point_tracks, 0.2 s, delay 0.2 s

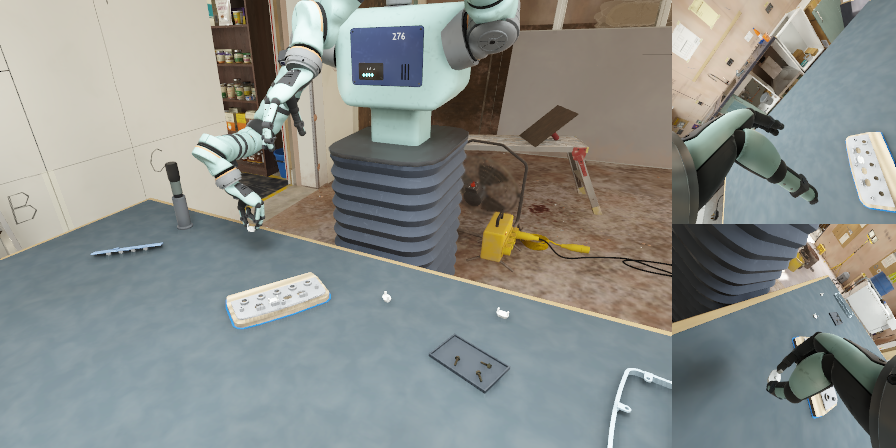R -214 1 1037, -7 87 48, 91 25 -32, 9, tips 13 24 104, 13 54 105, 6 37 54. L -90 -155 728, 5 90 44, 52 -39 76, 81, tips 13 10 103, 18 -89 104, 3 -89 105. Base. Camera 549, -4 -90 -44
0: (249.2, 179.9, 0.979)
1: (245.8, 222.1, 1.041)
2: (255.3, 225.0, 1.032)
3: (0.013, 0.024, 0.104)
4: (0.013, 0.054, 0.105)
5: (0.006, 0.037, 0.054)
10: (277.3, 64.2, 0.676)
11: (301.1, 129.8, 0.766)
12: (266.2, 143.0, 0.690)
13: (0.013, 0.010, 0.103)
14: (0.018, -0.089, 0.104)
15: (0.003, -0.089, 0.105)
base: (0.000, 0.000, 0.000)

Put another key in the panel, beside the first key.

0: (249.3, 184.2, 0.946)
1: (248.0, 226.0, 1.015)
2: (253.3, 229.3, 1.005)
3: (0.014, 0.030, 0.103)
4: (0.014, 0.049, 0.104)
5: (0.006, 0.037, 0.055)
10: (277.3, 64.2, 0.676)
11: (301.2, 129.8, 0.766)
12: (266.3, 143.0, 0.690)
